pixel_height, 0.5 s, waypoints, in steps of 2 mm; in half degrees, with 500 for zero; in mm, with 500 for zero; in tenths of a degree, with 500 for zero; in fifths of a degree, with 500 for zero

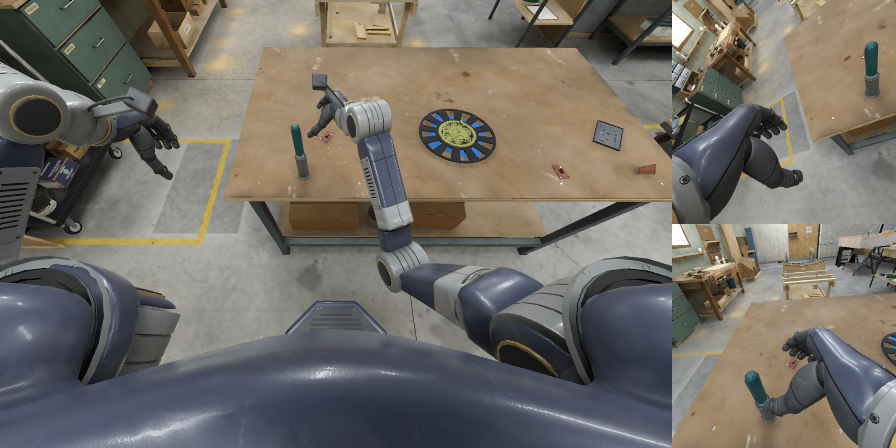R -51 416 518, -63 73 27, 27 -11 96, 80, tips 15 -1 124, 21 94 125, 3 94 125, -13 95 122, -27 92 108. L -342 352 325, 0 100 0, 20 0 -98, 66, tips 15 -6 125, 21 -87 126, 4 -88 125, -12 -88 122, -28 -90 109. Base. Head 0 64. Camera 1435, 0 90 44, 100 0 0

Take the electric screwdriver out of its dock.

R316119509500500500501t500500500i500500500m500501500r500500500l499503498 L168157541500500500434t553417460i502507482m501501488r499506489l498520492 B500500500 E499500
